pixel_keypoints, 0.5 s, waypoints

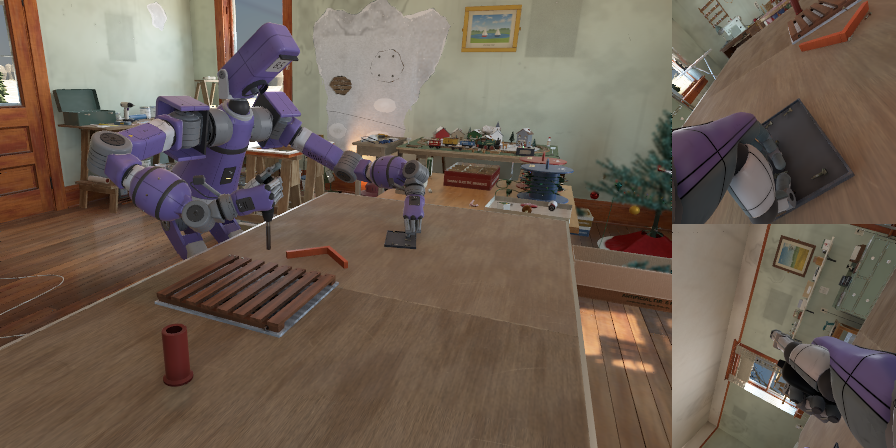R -134 -116 1163, 60 -50 62, 76 11 -64, 0, tips 66 95 79, 21 34 77, 5 29 65, -11 29 62. L 233 44 1511, -2 96 29, 13 -29 95, 0, tips 17 -36 106, 19 -58 107, 6 -44 74, -10 -41 66. Base. Camera 1237, 2 -96 -29

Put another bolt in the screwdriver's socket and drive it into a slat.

R411462500443429500448430500t497501500i500500496m500501497r500502499 L573465500570516503570521497t500494500i500507501m500501499r500500500
